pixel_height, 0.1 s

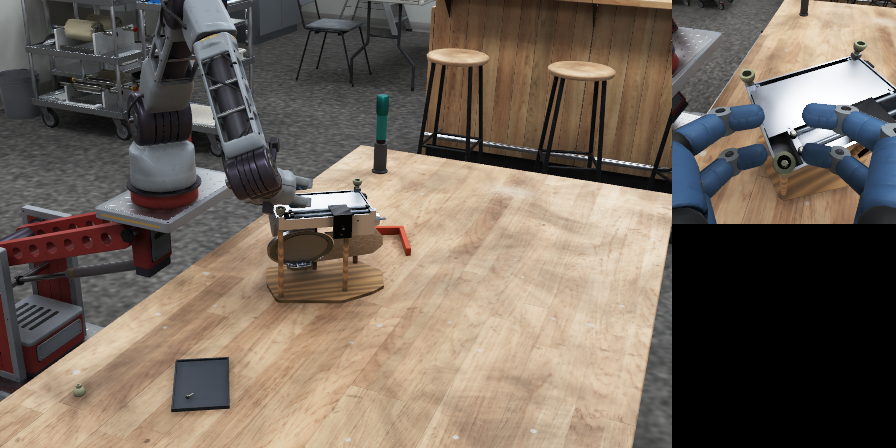R -94 596 1507, 15 49 86, 99 -2 -16, 28, tips 18 -22 131, 18 22 130, -18 22 130, -18 -22 130. Base. Camera 825, 1 40 92, 100 -2 0

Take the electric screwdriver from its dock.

R285186244498498500506t500495500i500505500m500505500r500495500 B500500500
